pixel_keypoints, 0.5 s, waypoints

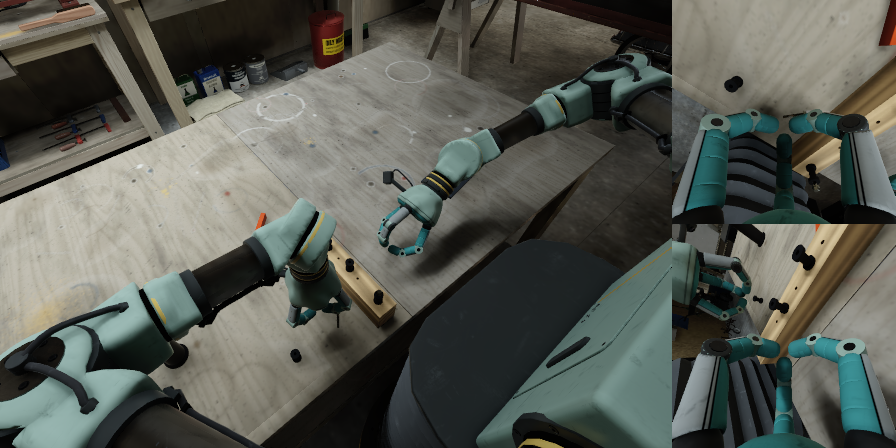R 101 48 681, -64 76 11, 46 26 85, 12, tips 0 -14 132, 12 7 133, -12 7 133. L -34 159 616, 4 62 79, -30 -74 60, 14, tips 0 15 132, 13 -7 133, -13 -7 133. Base. Camera 661, -5 -62 -78

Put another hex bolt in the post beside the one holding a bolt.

R585468500544531500549535500t500500500i500500500m500500500 L487566536495593538498621535t500500500i500500500m500500500 B500500500
